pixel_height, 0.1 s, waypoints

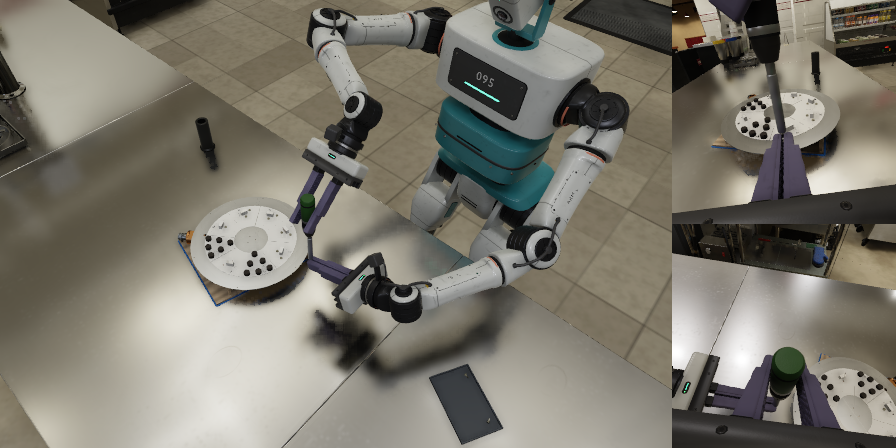R -58 762 659, -46 71 -53, -75 1 66, 30. L -36 915 665, -72 33 61, 64 0 77, 2. Base. Camera 1025, 1 76 65, 100 -1 0

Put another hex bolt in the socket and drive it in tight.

R303222263499487500470 L314263111500499499499 B500500500
